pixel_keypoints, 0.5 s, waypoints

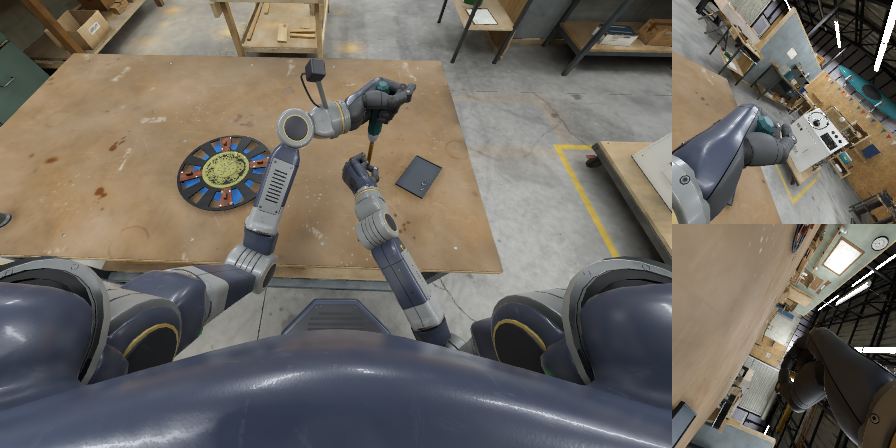R 90 -167 616, 51 -65 56, -85 -46 23, 0, tips 18 41 106, 19 53 108, 7 45 63, -10 43 56, -22 42 51. L 152 -229 431, 96 26 -9, -27 89 -38, 0, tips 34 -65 102, 20 -41 65, 5 -39 66, -10 -34 61, -22 -32 59. Base. Head 0 64. Camera 1350, 0 -44 -90

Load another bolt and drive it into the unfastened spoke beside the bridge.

R509443503535411501528406501t502515490i503487491m500500501r500500500l500500500 L517302497577327498578316498t499499499i500495490m500494489r498489494l500492492 B500500500 E499500
